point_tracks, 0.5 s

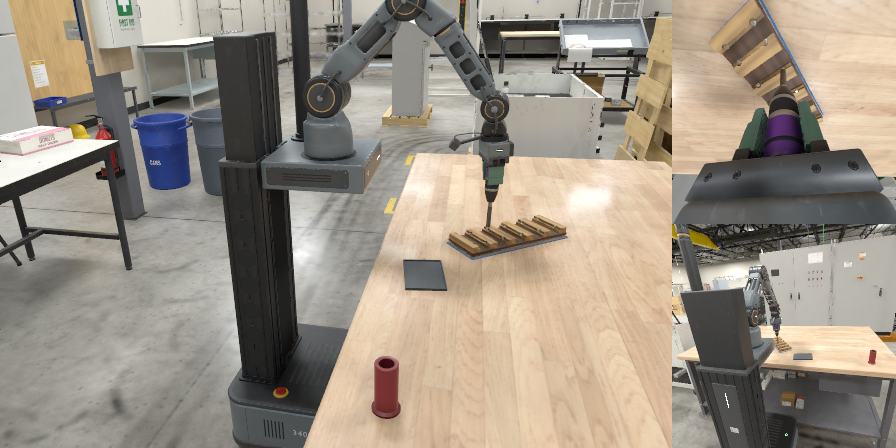R 416 -124 1414, 8 92 39, -2 -39 92, 36. Base. Camera 616, -3 -92 -38
0: (493.2, 131.8, 1.368)
1: (494.9, 179.7, 1.388)
2: (488.7, 173.3, 1.440)
base: (0.000, 0.000, 0.000)

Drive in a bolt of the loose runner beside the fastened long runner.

0: (493.0, 133.1, 1.369)
1: (494.1, 180.2, 1.394)
2: (489.1, 175.0, 1.436)
